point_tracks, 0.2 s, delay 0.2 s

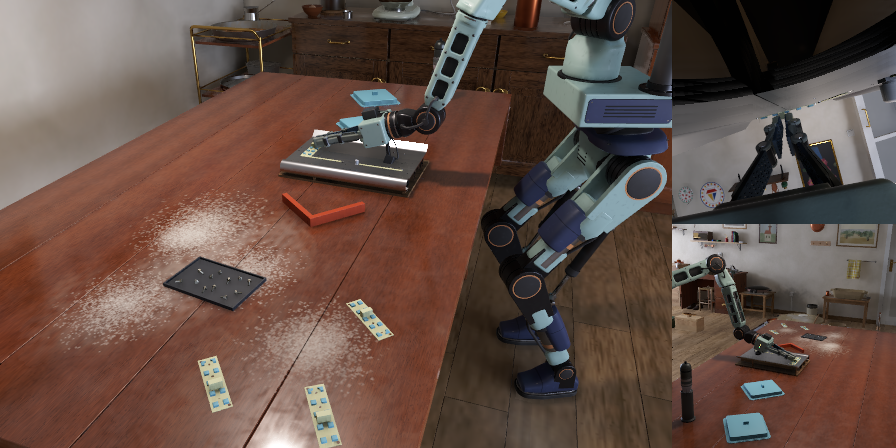R -34 -211 1387, -89 12 45, -35 46 -82, 7. Base. Camera 554, 0 -87 -49
0: (364.8, 130.2, 1.333)
1: (323.5, 137.7, 1.398)
2: (319.6, 141.3, 1.376)
base: (0.000, 0.000, 0.000)

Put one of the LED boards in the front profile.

0: (364.8, 130.7, 1.334)
1: (324.2, 137.5, 1.403)
2: (318.7, 142.5, 1.372)
